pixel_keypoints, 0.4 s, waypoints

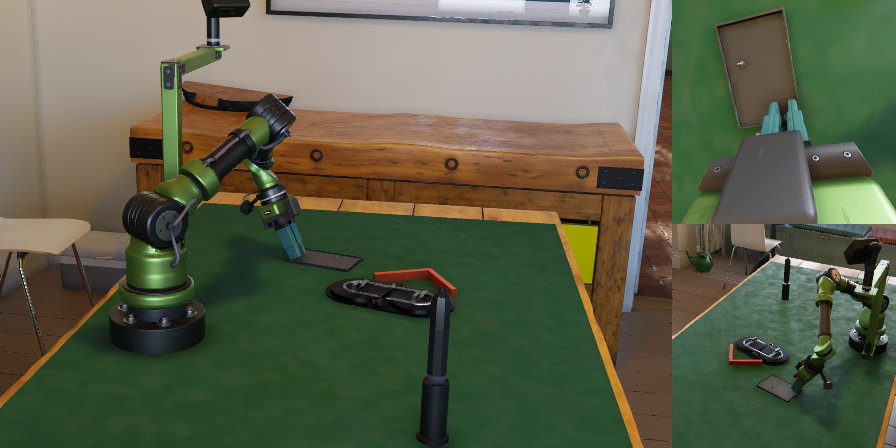R -89 62 2123, 38 92 9, -39 25 -88, 13. Camera 1449, 3 -96 -29

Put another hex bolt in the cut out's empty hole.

R439466500461538498457542503
